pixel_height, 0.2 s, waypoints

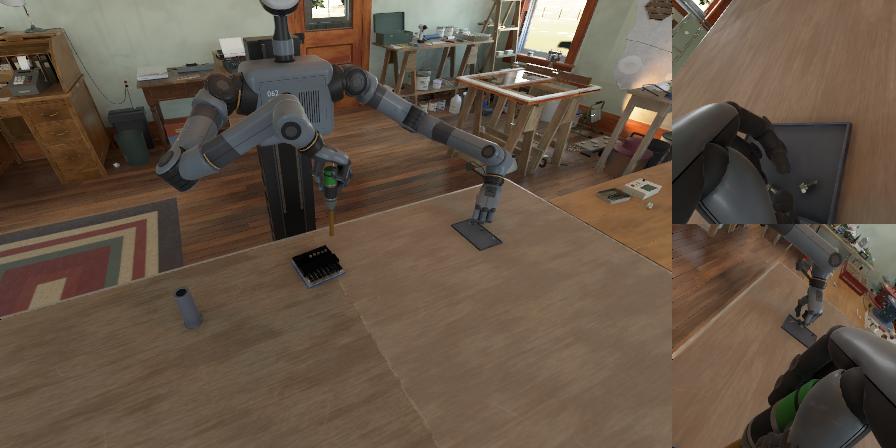R -16 446 766, 0 100 2, 92 0 39, 26, tips 17 17 124, 24 58 125, 6 61 124, -14 43 56. L 486 698 929, 0 100 0, 41 0 91, 5, tips 17 -31 107, 25 -61 109, 6 -44 75, -13 -41 66. Base. Camera 722, -1 60 80, 100 2 0

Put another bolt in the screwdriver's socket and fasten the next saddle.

R345173307500484500485t503529492i500489496m500483491r500500500 L476221024500500500499t500500500i500501500m500500500r500500499 B500500500
